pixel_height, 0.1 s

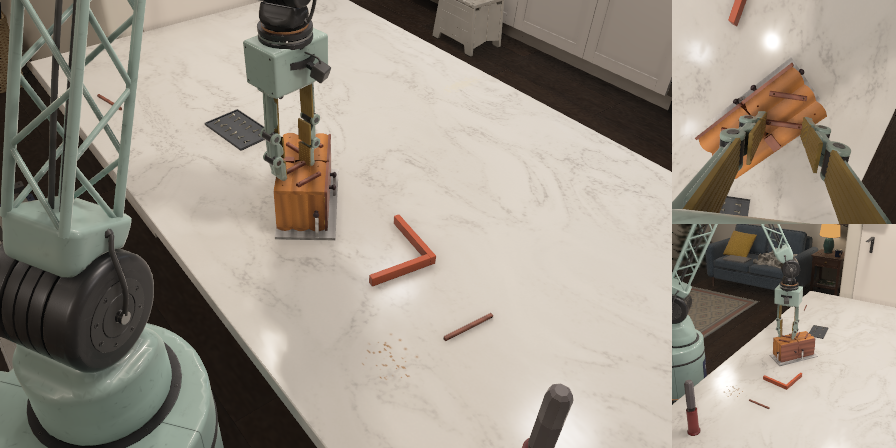R -82 691 995, 0 100 0, -72 0 -69, 54. Base. Camera 822, 0 65 76, 100 0 0

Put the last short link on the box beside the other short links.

R292158131500500500514 B500500500
